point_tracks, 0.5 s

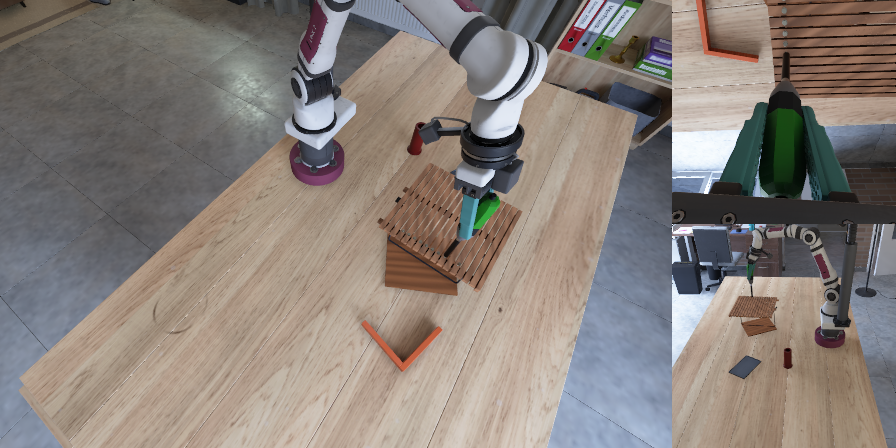R 224 0 483, 20 66 73, 71 -61 35, 31. Camera 725, 0 -50 -87
0: (483.9, 164.1, 0.395)
1: (463.2, 232.4, 0.474)
2: (480.0, 213.5, 0.492)

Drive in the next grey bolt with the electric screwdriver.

0: (484.1, 165.2, 0.396)
1: (468.3, 227.4, 0.479)
2: (475.0, 219.9, 0.487)
